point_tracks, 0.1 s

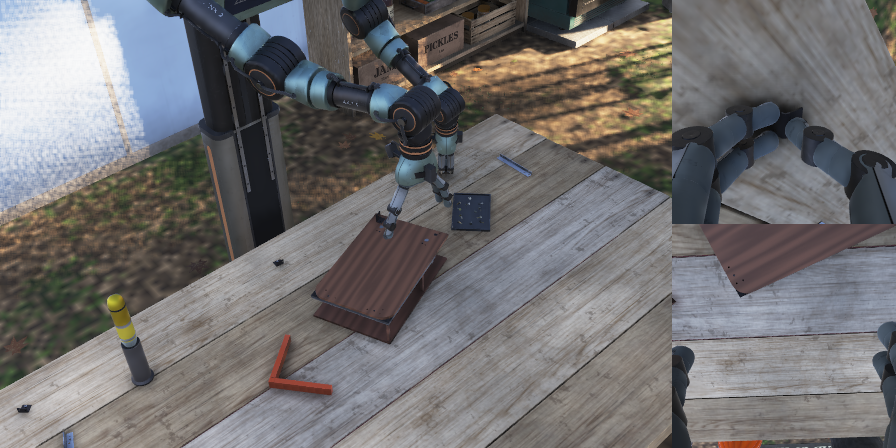R 158 -19 1505, 8 77 63, 77 -45 45, 126, tips 0 -75 146, 12 74 147, -12 74 147. L 303 -163 2123, 11 56 82, 8 -83 56, 4, tips 0 10 145, 12 -11 147, -12 -11 147. Base. Camera 2012, -8 -77 -63
0: (415.0, 162.9, 1.429)
1: (388.0, 230.3, 1.472)
2: (442.4, 197.3, 1.538)
3: (0.000, -0.075, 0.146)
4: (0.012, 0.074, 0.147)
5: (-0.012, 0.074, 0.147)
10: (445.4, 135.2, 2.024)
11: (445.0, 160.4, 2.129)
12: (445.0, 167.2, 2.116)
13: (0.000, 0.010, 0.145)
14: (0.012, -0.011, 0.147)
15: (-0.012, -0.011, 0.147)
base: (0.000, 0.000, 0.000)

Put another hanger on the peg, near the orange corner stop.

10: (445.2, 131.8, 2.020)
11: (445.0, 158.2, 2.124)
12: (444.9, 163.9, 2.112)
13: (0.000, 0.004, 0.142)
14: (0.012, -0.007, 0.144)
15: (-0.012, -0.006, 0.145)
